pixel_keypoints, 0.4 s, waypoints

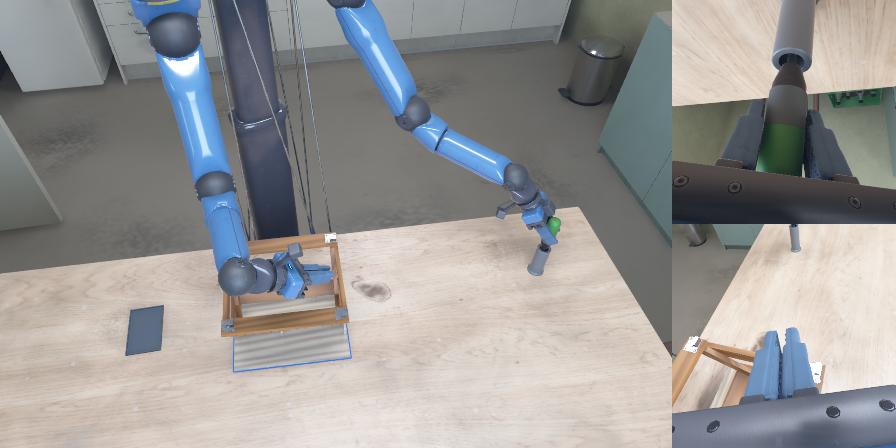R -25 113 1179, 77 4 64, 47 64 -61, 7. L 608 30 1469, 61 69 39, 39 -69 61, 38. Base. Camera 2051, -3 -67 -74

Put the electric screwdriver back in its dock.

R444575500484565502491580498 L692475507713511505711528509 B500500500
